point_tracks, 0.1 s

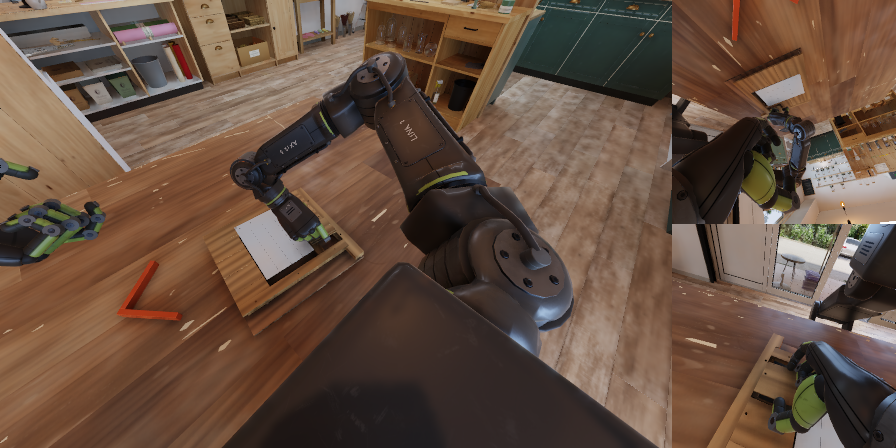R -46 15 599, 30 37 88, 61 63 -47, 28, tips 16 18 107, 16 77 108, 6 45 62, -10 43 56, -22 42 51. L -341 -49 291, 59 -75 29, -34 -56 -76, 31, tips 16 -15 108, 16 -79 109, 6 -44 74, -10 -40 66, -21 -39 59. Base. Head -45 52. Camera 527, 0 -62 -79
0: (297.4, 209.6, 0.494)
1: (312.5, 223.0, 0.611)
2: (323.0, 234.7, 0.588)
3: (0.016, 0.018, 0.107)
4: (0.016, 0.077, 0.108)
5: (0.006, 0.045, 0.062)
6: (-0.010, 0.043, 0.056)
7: (-0.022, 0.042, 0.051)
10: (-30.5, 259.4, 0.256)
11: (43.0, 170.0, 0.271)
12: (92.1, 197.7, 0.310)
13: (0.016, -0.015, 0.108)
14: (0.016, -0.079, 0.109)
15: (0.006, -0.044, 0.074)
16: (-0.010, -0.040, 0.066)
17: (-0.021, -0.039, 0.059)
base: (0.000, 0.000, 0.000)
head: (-0.785, 0.903)

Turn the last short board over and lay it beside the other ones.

0: (296.7, 211.3, 0.497)
1: (314.3, 225.2, 0.611)
2: (321.5, 233.3, 0.595)
3: (0.017, 0.024, 0.106)
4: (0.017, 0.070, 0.106)
5: (0.006, 0.045, 0.063)
7: (-0.021, 0.042, 0.051)
10: (-30.2, 259.4, 0.256)
11: (42.9, 169.9, 0.271)
12: (92.3, 197.7, 0.310)
13: (0.016, -0.016, 0.108)
14: (0.015, -0.079, 0.109)
16: (-0.010, -0.040, 0.065)
17: (-0.021, -0.039, 0.058)
